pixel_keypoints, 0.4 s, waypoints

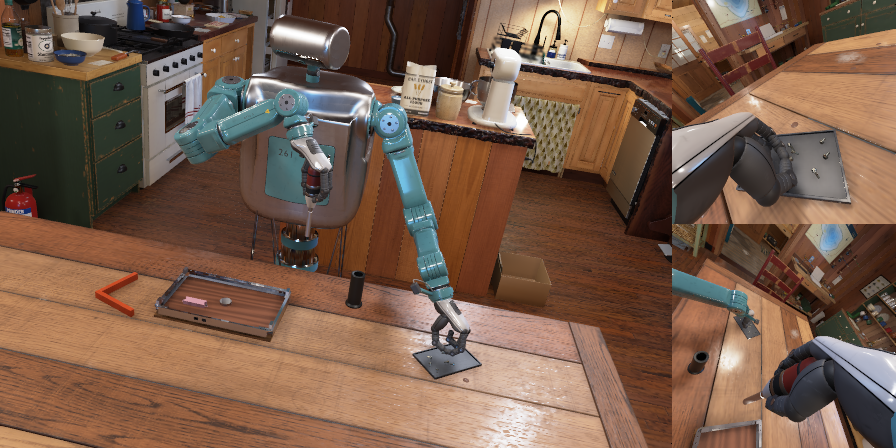R -57 -72 1418, -18 88 44, 69 43 -58, 25, tips 15 25 124, 24 66 125, 6 65 124. L 273 328 1460, -29 95 15, -85 -33 42, 0, tips 18 -39 106, 20 -51 108, 7 -45 63. Base. Camera 911, 12 -89 -44

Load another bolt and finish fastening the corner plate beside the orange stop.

R482386508474453503482459508t503533487i498487496m500487494 L622617494603680494610685494t500495497i500505497m500500500 B500500500
